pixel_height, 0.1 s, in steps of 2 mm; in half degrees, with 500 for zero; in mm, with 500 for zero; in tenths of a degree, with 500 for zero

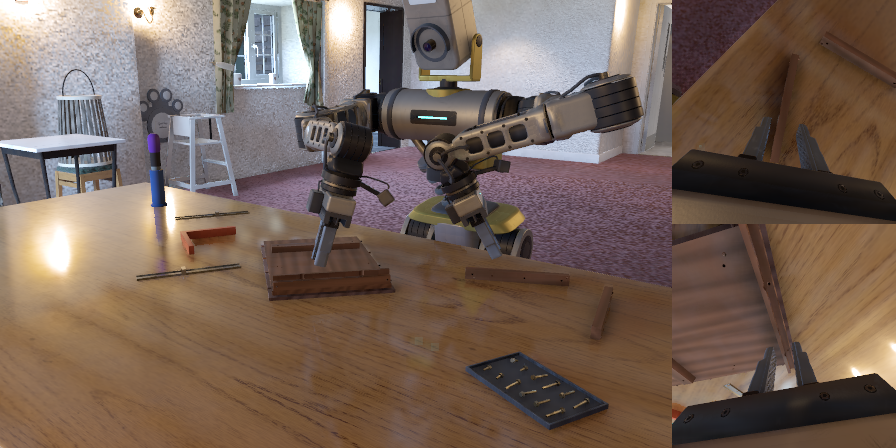R -29 319 965, -26 96 -5, 17 0 -99, 23. L 300 328 1042, 48 87 -12, -23 0 -97, 36. Base. Camera 1151, 0 26 97, 100 0 0

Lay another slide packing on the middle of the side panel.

L493249410
